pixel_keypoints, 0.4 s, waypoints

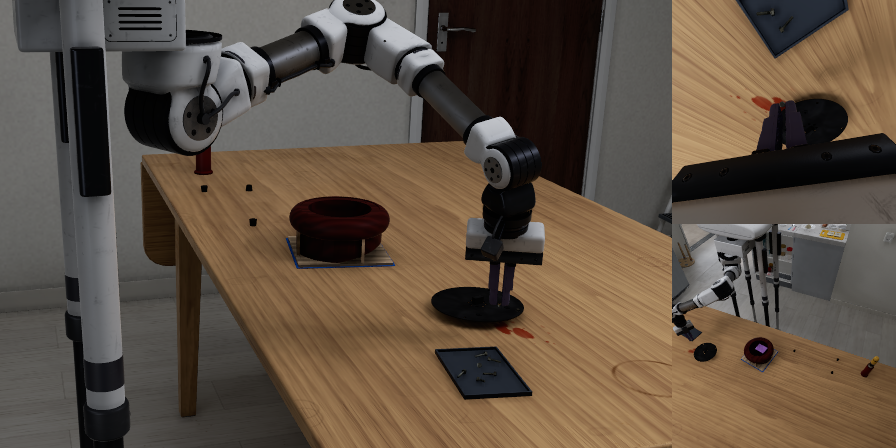R 249 109 1426, 1 86 50, -99 -7 15, 6. Base. Camera 1347, 3 -96 -29

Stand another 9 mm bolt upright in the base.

R665467607665576573652574574 B500500500
